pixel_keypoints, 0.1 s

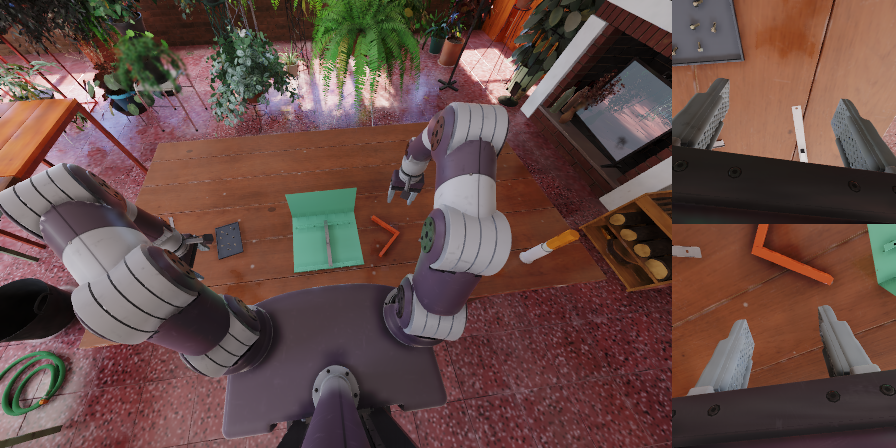R 229 -90 808, 0 50 87, -99 -12 7, 60. L -451 129 749, 1 49 87, 9 87 -49, 94. Base. Camera 1595, 0 -50 -87

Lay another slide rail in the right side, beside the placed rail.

R572428500 L324547474348594474349542480
